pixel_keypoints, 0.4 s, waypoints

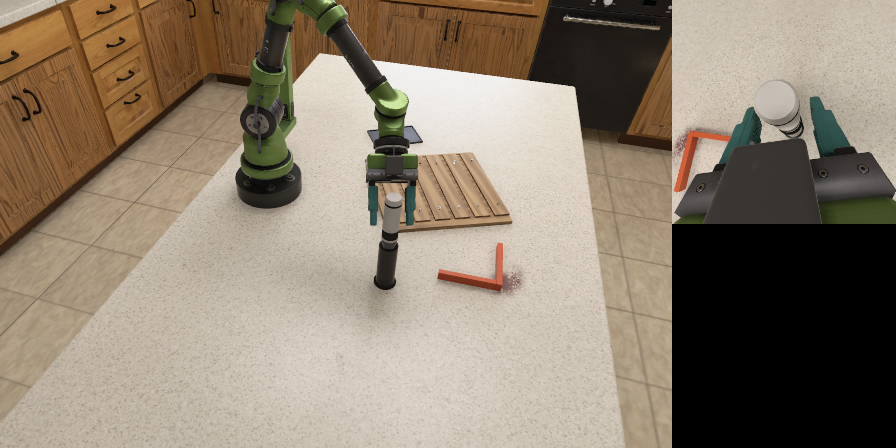R 106 -9 926, 0 100 -7, -100 0 -1, 58. Camera 772, 1 -75 -66

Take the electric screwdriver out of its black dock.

R554399500564492500544491501
